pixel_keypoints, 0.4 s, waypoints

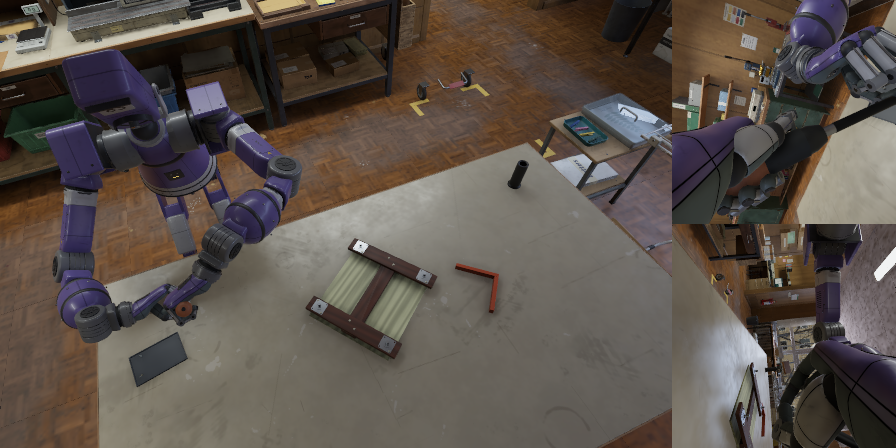R -391 226 1052, 84 40 35, 33 -91 25, 0, tips 18 40 106, 19 53 108, 6 44 64, -10 42 57. L -336 245 894, 10 97 20, 95 -15 26, 0, tips 65 -96 79, 21 -30 71, 5 -26 64, -11 -25 57. Base. Camera 1119, -5 -61 -79

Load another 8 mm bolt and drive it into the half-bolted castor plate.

R310601494352632494356616495t501503498i501497499r500500501 L344583499358655500349658500t499499501i500500497m500497496r500498496 B500500500
